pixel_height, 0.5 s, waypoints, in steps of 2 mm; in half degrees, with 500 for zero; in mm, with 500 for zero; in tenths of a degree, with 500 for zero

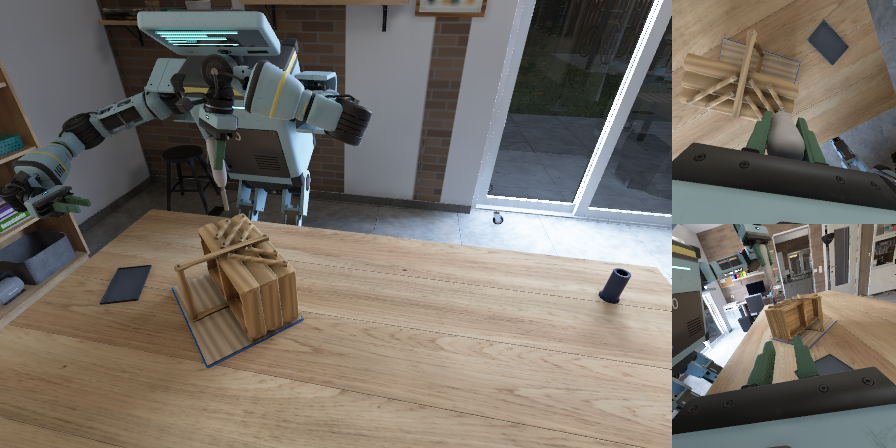R -721 509 886, 98 3 -22, -22 0 -98, 26. L -297 353 827, -20 97 -15, -60 0 80, 33. Base. Camera 1468, 0 54 84, 100 0 0

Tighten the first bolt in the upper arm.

R080205480500500500500 L239170557500500500467 B500500500
